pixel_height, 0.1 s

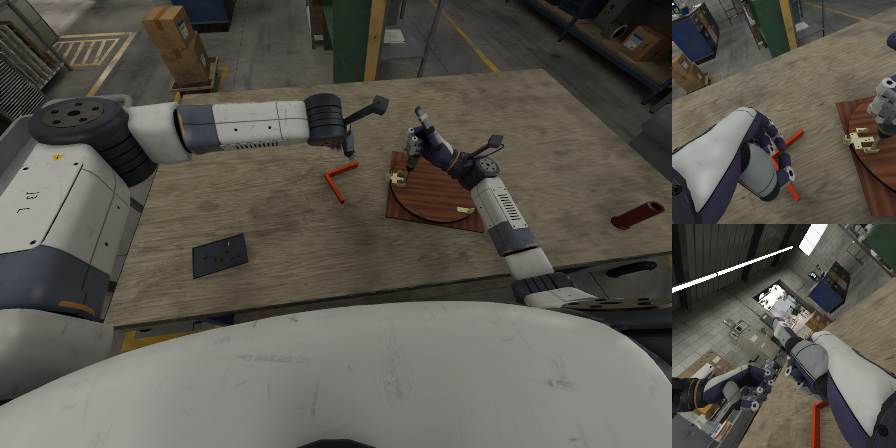R 164 397 472, -98 -8 -16, -15 -15 98, 0, tips 68 94 79, 22 37 68, 6 32 61, -11 30 59, -27 37 69. L 44 431 465, 34 94 5, 14 0 -99, 0, tips 17 -37 106, 19 -56 108, 6 -43 74, -10 -40 66, -22 -39 60. Base. Camera 611, 0 87 50, 100 0 0

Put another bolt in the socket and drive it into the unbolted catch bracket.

R399140214499500500500t496502500i500501496m499504496r499502496l500501497 L351153179500500500500t499500500i500500500m500500500r500500499l500500500
